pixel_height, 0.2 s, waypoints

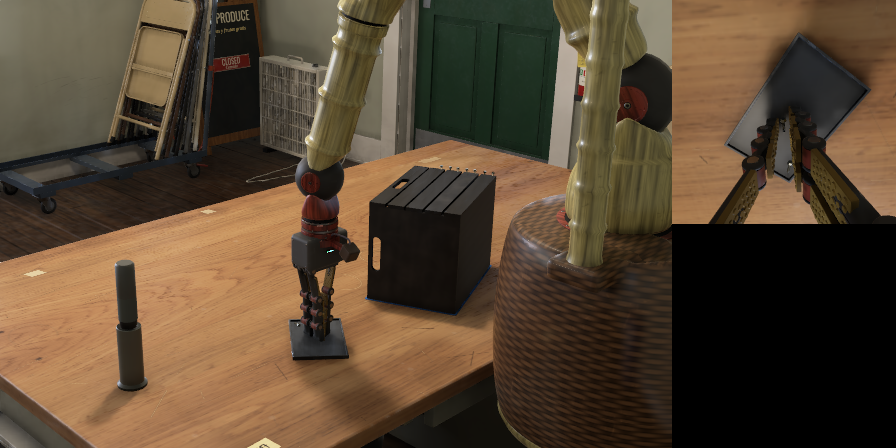R -20 755 1549, 0 100 0, -73 0 -68, 12. Base. Camera 778, 0 34 94, 100 -1 0

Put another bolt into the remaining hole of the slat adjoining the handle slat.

R318325022500500500488
